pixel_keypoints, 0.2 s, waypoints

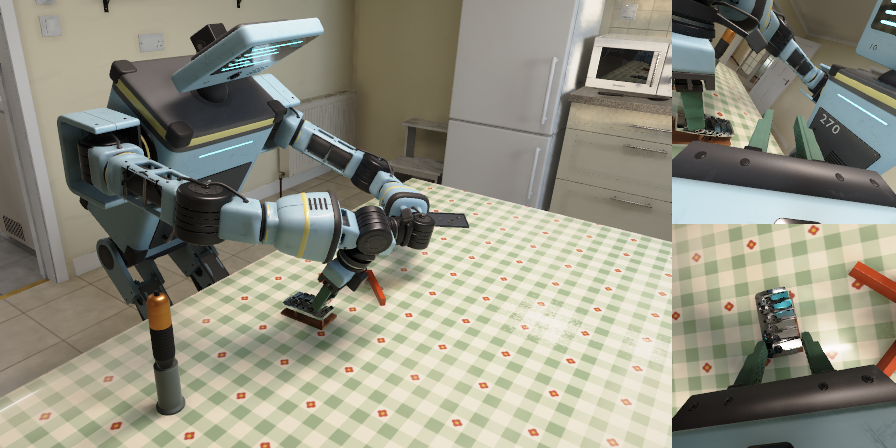R -23 156 1140, -43 69 58, 52 -33 78, 49. L 5 14 1217, -92 -1 -40, -24 -78 58, 30. Base. Camera 1429, 3 -91 -41

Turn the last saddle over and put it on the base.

R514555501480621503496601499 L548508500499495500504521500 B500500500
